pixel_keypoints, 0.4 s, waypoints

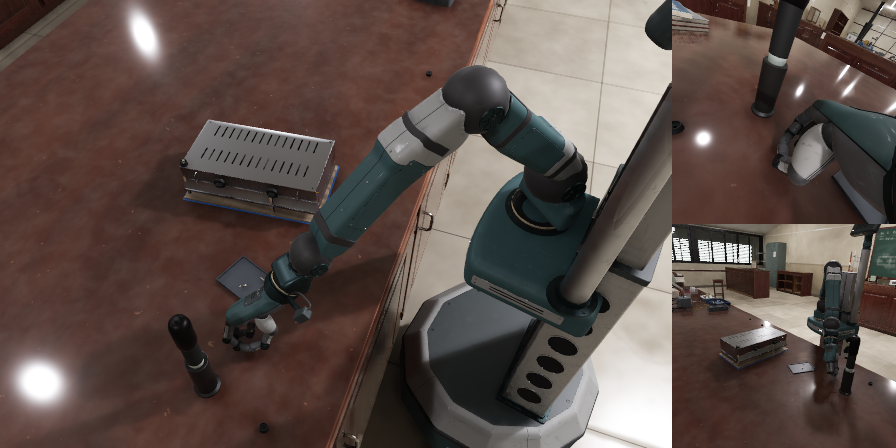R -159 234 1015, -2 87 50, -100 -3 2, 0, tips 18 40 107, 19 53 108, 7 44 66. Base. Camera 944, -1 -63 -78

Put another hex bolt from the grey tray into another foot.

R415651471424736462412735463t501503498i501497498m500500501 B500500500
